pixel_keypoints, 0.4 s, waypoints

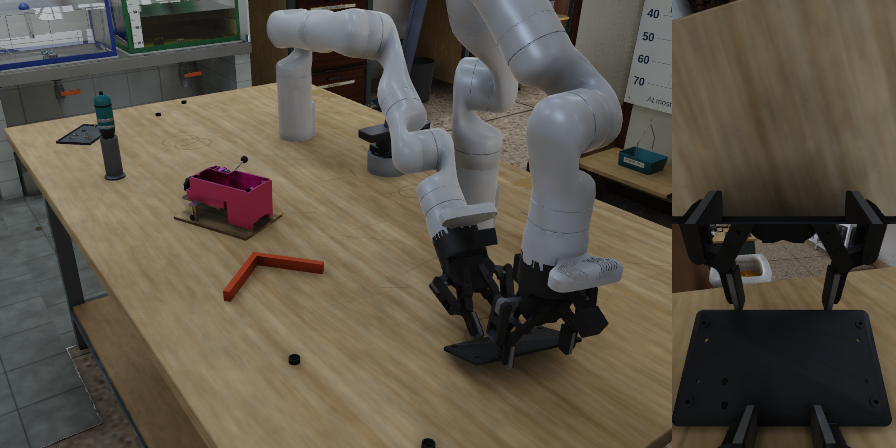R 226 143 956, 26 87 -43, -95 14 -28, 39. L 263 165 842, 0 89 45, -95 14 -28, 82. Camera 586, 0 -89 -46

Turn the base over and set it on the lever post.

R622536500665636499633647501 L704535507659663509722642507
